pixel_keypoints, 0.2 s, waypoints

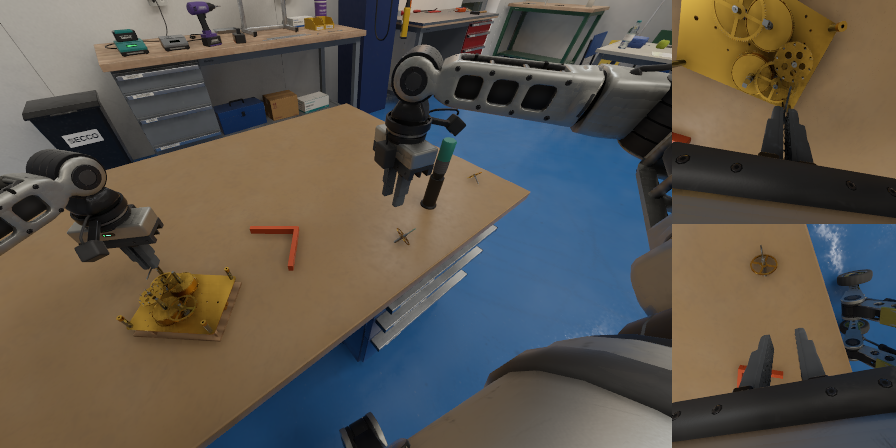R 112 -58 493, 0 71 71, 41 64 -65, 26. L -371 75 501, 1 70 72, -99 11 -10, 4. Base. Head -25 45. Camera 508, 0 -71 -71

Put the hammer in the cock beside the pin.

R569368501549445501562465501 L276492506310557504320554502 B500500500 E501500
